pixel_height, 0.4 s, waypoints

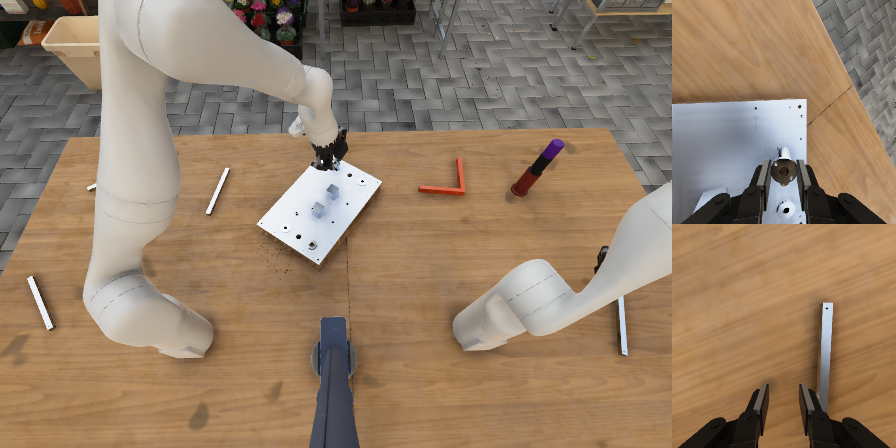R 666 749 289, 0 100 0, 94 0 -34, 32. L -6 708 600, 17 96 23, 56 -29 77, 27. Camera 808, 0 87 49, 100 0 0

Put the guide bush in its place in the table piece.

R610270059 L334158100488500508473
